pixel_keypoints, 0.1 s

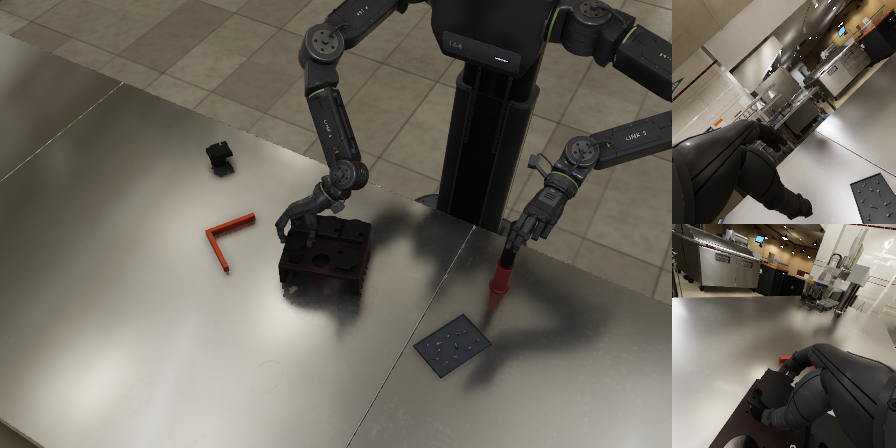R -90 37 1544, -13 88 45, -98 -18 9, 45, tips 13 12 105, 20 69 105, 5 69 104, -8 36 47, -18 35 43. L 364 32 1330, -31 86 41, 54 -20 82, 69, tips 13 2 105, 20 -80 105, 6 -80 106, -8 -34 55, -18 -33 50. Base. Camera 1326, 0 -65 -76

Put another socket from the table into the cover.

R465453502471526502449520501t501515497i499492499m501493499r500500500l500500500 L709443500690516502675531498t500500500i500500500r500500499l500500499 B500500500
